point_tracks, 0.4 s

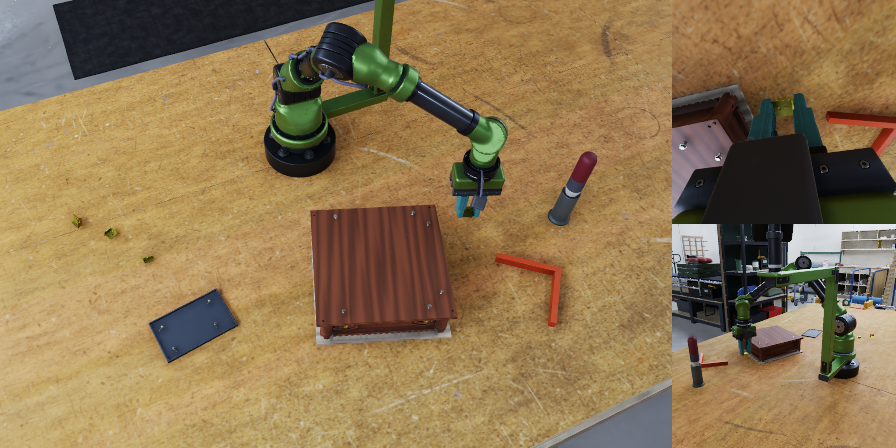R 275 -31 1273, 0 59 81, 100 -2 1, 23. Camera 1097, 1 -58 -81
0: (478.0, 170.2, 1.176)
1: (456.8, 208.1, 1.273)
2: (477.3, 207.8, 1.273)

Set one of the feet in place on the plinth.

0: (448.9, 154.7, 1.146)
1: (434.6, 194.4, 1.244)
2: (444.5, 194.0, 1.244)
